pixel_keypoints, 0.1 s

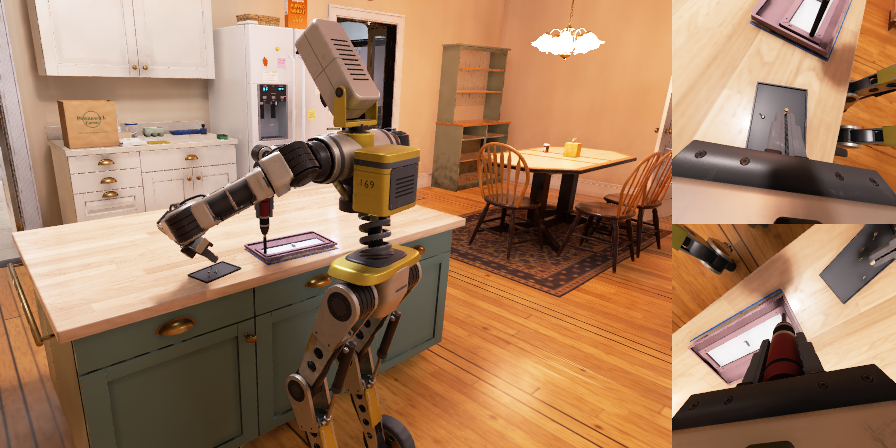R -251 -35 1608, -2 95 30, -94 9 -34, 35. L -404 113 1513, 42 55 72, 77 21 -60, 2. Base. Camera 620, 2 -95 -30

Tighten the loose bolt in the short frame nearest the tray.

R427435501430485497425486504 L354521500378550502376549498 B500500500
